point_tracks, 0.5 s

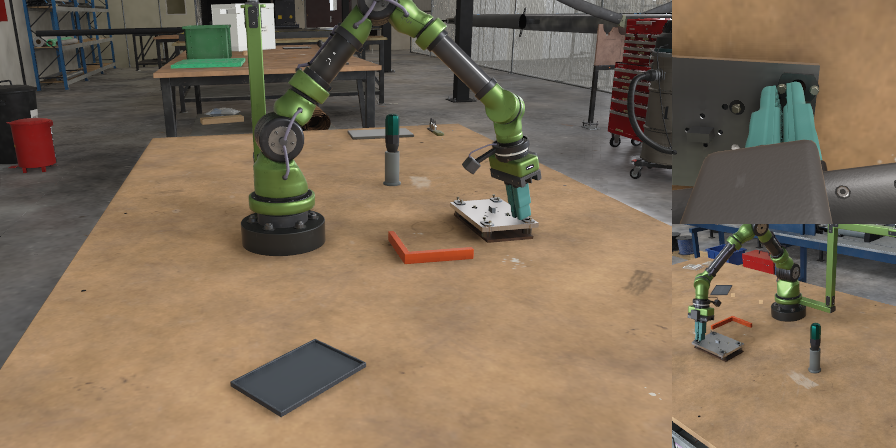R 374 -26 1278, 25 88 40, 40 28 -87, 6. Camera 1199, -2 -95 -32
0: (511.5, 155.2, 1.231)
1: (515.6, 208.4, 1.290)
2: (524.1, 211.8, 1.267)

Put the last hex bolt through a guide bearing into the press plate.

0: (511.3, 156.4, 1.230)
1: (515.6, 209.5, 1.289)
2: (523.7, 212.8, 1.267)
